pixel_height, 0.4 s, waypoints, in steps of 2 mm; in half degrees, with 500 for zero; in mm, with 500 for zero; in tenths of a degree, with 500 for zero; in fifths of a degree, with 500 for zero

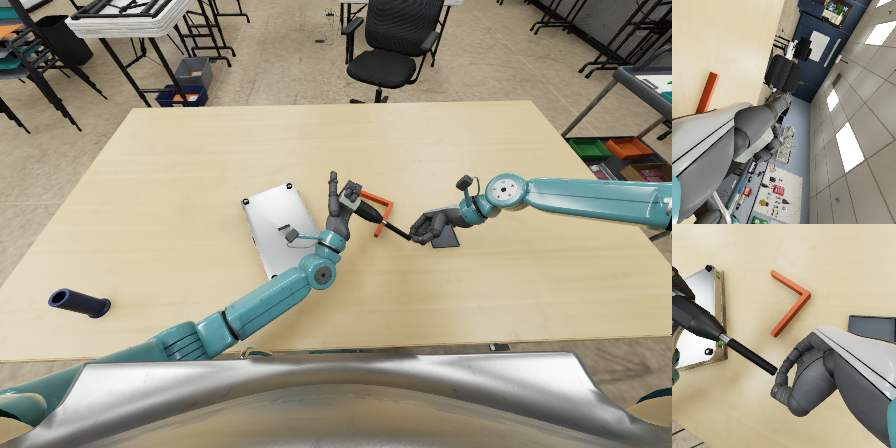R 186 513 270, -68 48 -55, -8 69 71, 0, tips 18 39 106, 19 51 108, 7 45 63. L 53 375 354, 50 -78 38, -11 -49 -87, 0, tips 66 -94 80, 22 -38 74, 5 -36 72. Base. Head -1 58. Camera 1365, 0 85 53, 100 0 0

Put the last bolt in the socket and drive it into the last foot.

R411242427484492506500t500501499i501496496m500499504 L360177496500500500500t498499500i501498494m500497493
